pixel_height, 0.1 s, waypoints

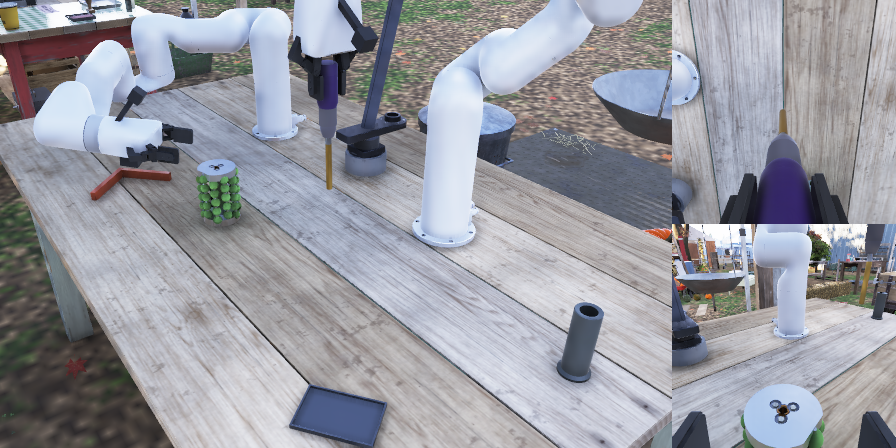R -312 482 1132, 99 12 -7, -7 0 -100, 89. L -15 293 944, -1 100 0, -81 0 -58, 34. Camera 644, 0 51 86, 100 0 0

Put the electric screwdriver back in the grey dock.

R153133184500500501500 L366088353498500499484
